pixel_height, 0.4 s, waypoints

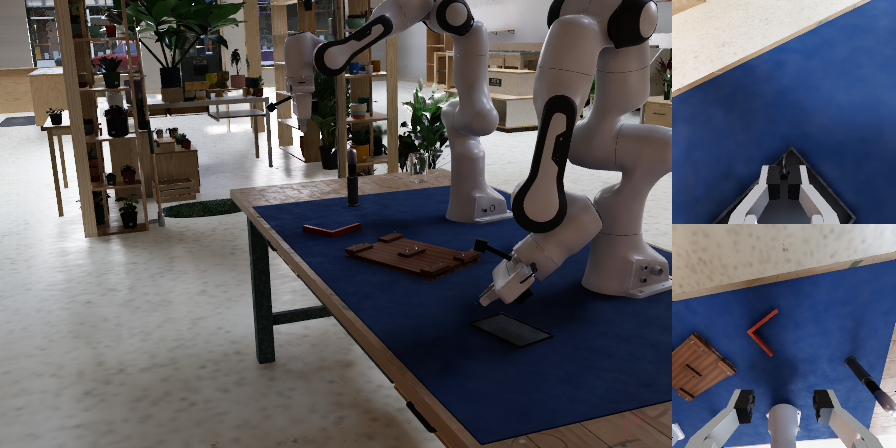R -115 280 2209, 0 100 0, -15 0 99, 50. L 295 546 1388, -75 67 5, 17 13 98, 6. Camera 610, -1 26 97, 100 3 0

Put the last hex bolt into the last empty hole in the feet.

R301126330 L459274102474548519494
